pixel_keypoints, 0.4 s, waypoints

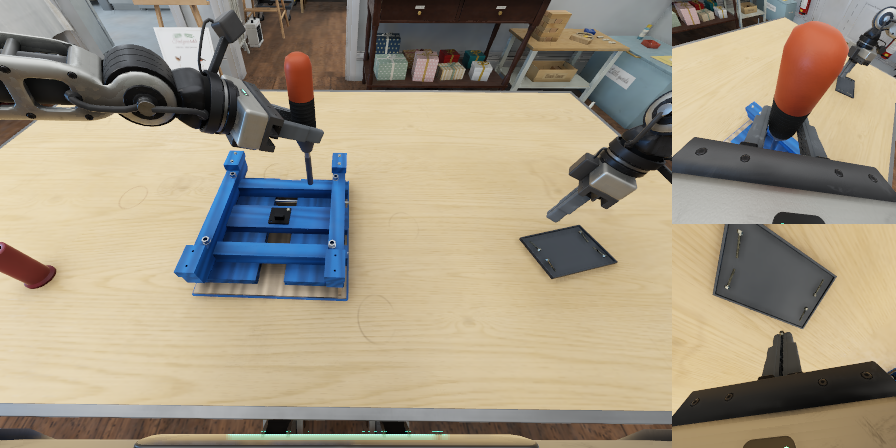R 432 -20 510, -21 62 76, -59 54 -60, 2. L -44 -151 408, 76 -4 65, 50 68 -54, 36. Base. Head 0 52. Camera 454, 0 -61 -79

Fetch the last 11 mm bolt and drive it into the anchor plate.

R760396507692466490696473494 L453263422533316442516296433
